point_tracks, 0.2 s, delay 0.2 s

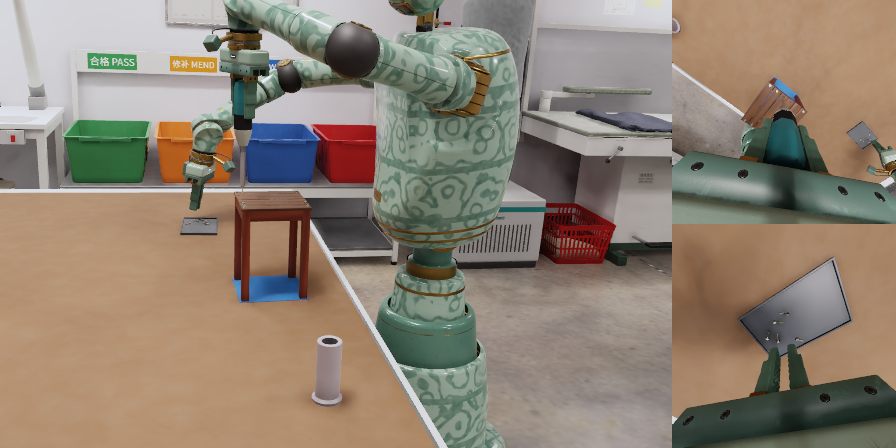R -387 -52 1999, -21 94 28, -16 24 -96, 12. L -184 -224 1446, -5 96 28, -63 -25 74, 34. Base. Camera 588, 5 -96 -28
0: (200.9, 161.9, 1.966)
1: (196.1, 202.7, 2.014)
2: (192.0, 205.2, 1.983)
10: (243.1, 48.3, 1.412)
11: (235.3, 108.5, 1.466)
12: (249.9, 112.2, 1.426)
base: (0.000, 0.000, 0.000)

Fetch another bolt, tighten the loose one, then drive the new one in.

0: (200.4, 163.1, 1.972)
1: (195.1, 203.1, 2.023)
2: (191.4, 206.0, 1.993)
10: (243.4, 47.5, 1.411)
11: (240.0, 108.9, 1.453)
12: (245.5, 110.2, 1.438)
